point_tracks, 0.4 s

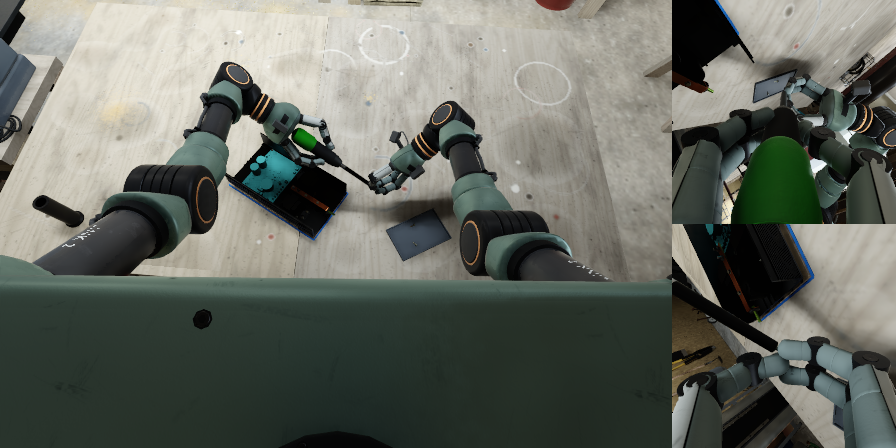R 93 -86 814, -64 53 56, 66 -1 75, 0, tips 0 -5 129, 12 4 130, -12 3 130. L -29 -167 756, 78 47 41, 61 -71 -36, 20, tips 0 19 145, 12 -17 146, -12 -19 146. Base. Camera 830, 0 -36 -93
0: (409.1, 157.8, 0.747)
1: (370.1, 188.3, 0.807)
2: (374.7, 188.9, 0.822)
3: (0.000, -0.005, 0.129)
4: (0.012, 0.004, 0.130)
5: (-0.012, 0.003, 0.130)
10: (278.3, 119.9, 0.706)
11: (327.7, 144.0, 0.748)
12: (317.5, 157.5, 0.763)
13: (0.000, 0.019, 0.145)
14: (0.012, -0.017, 0.146)
15: (-0.012, -0.019, 0.146)
base: (0.000, 0.000, 0.000)

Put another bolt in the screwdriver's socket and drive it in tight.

0: (409.1, 156.3, 0.746)
1: (369.9, 187.0, 0.805)
2: (374.5, 187.6, 0.820)
3: (0.000, -0.001, 0.126)
4: (0.012, 0.000, 0.128)
5: (-0.012, -0.001, 0.128)
10: (278.4, 119.5, 0.706)
11: (325.9, 146.2, 0.751)
12: (319.5, 154.8, 0.759)
13: (0.000, -0.011, 0.129)
14: (0.012, 0.007, 0.136)
15: (-0.012, 0.008, 0.134)
